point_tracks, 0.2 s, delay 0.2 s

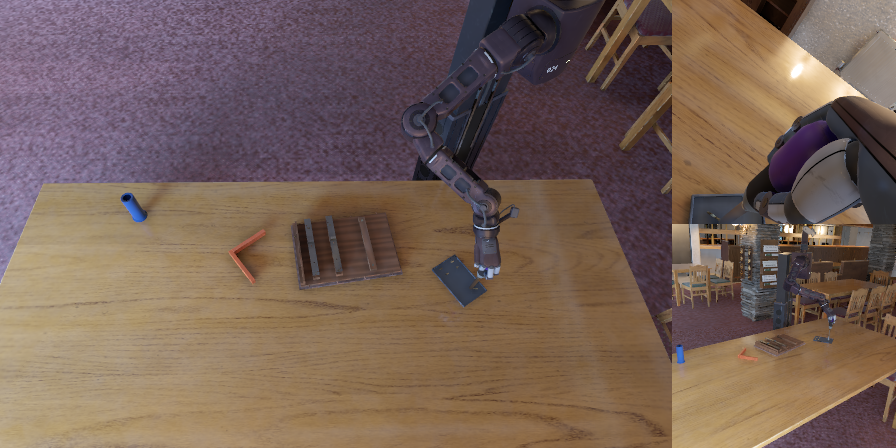R 416 119 1140, 13 53 84, 3 84 -54, 22, tips 13 20 105, 20 53 104, 5 56 104, -8 36 47, -18 35 43. Base. Camera 1180, 2 -52 -85
0: (495.3, 245.4, 1.039)
1: (485.2, 259.8, 1.151)
2: (488.5, 273.5, 1.129)
3: (0.013, 0.020, 0.105)
4: (0.020, 0.053, 0.104)
5: (0.005, 0.056, 0.104)
6: (-0.008, 0.036, 0.047)
7: (-0.018, 0.035, 0.043)
base: (0.000, 0.000, 0.000)

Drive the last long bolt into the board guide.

0: (502.1, 239.9, 1.047)
1: (493.2, 258.6, 1.152)
2: (493.1, 267.2, 1.138)
3: (0.014, 0.038, 0.100)
4: (0.018, 0.047, 0.102)
5: (0.005, 0.048, 0.101)
6: (-0.008, 0.037, 0.047)
